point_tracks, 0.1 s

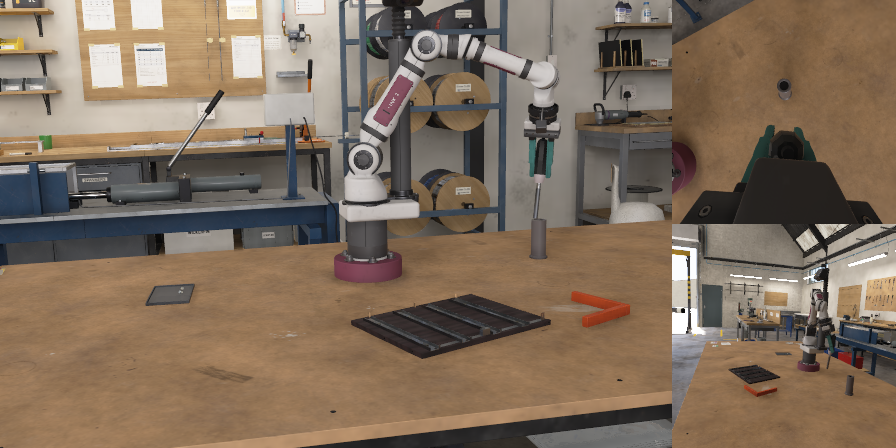R 506 -129 1761, 10 87 48, 92 10 -37, 27. Camera 447, -3 -98 -18
0: (541.4, 125.5, 1.704)
1: (529.6, 170.2, 1.770)
2: (549.1, 171.7, 1.753)

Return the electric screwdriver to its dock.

0: (543.1, 125.1, 1.738)
1: (535.9, 168.5, 1.803)
2: (544.3, 168.9, 1.798)
